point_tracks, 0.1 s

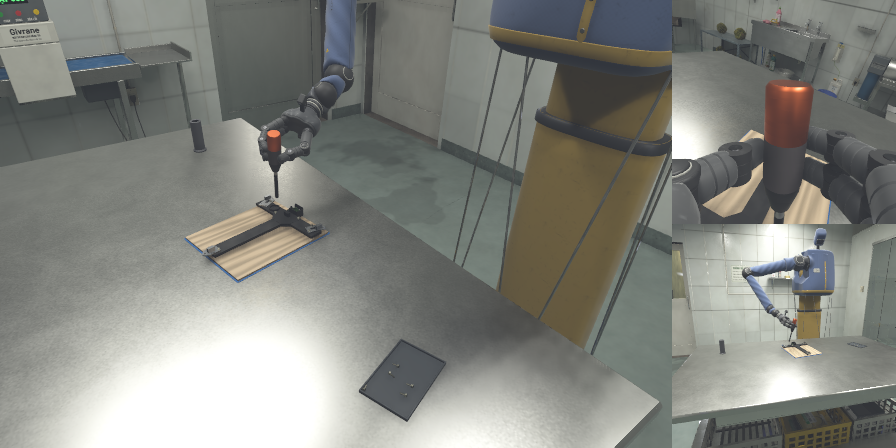R -156 -181 1152, -46 71 -53, -89 -37 27, 26, tips 0 -25 176, 15 22 177, -15 23 177. Base. Camera 669, 0 -84 -54
0: (297.7, 124.6, 1.215)
1: (281.6, 155.4, 1.146)
2: (266.5, 149.6, 1.158)
3: (0.000, -0.025, 0.176)
4: (0.015, 0.022, 0.177)
5: (-0.015, 0.023, 0.177)
base: (0.000, 0.000, 0.000)

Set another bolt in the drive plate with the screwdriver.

0: (302.2, 127.0, 1.179)
1: (285.8, 163.3, 1.127)
2: (274.9, 158.8, 1.132)
3: (0.000, -0.007, 0.169)
4: (0.015, 0.008, 0.172)
5: (-0.015, 0.008, 0.172)
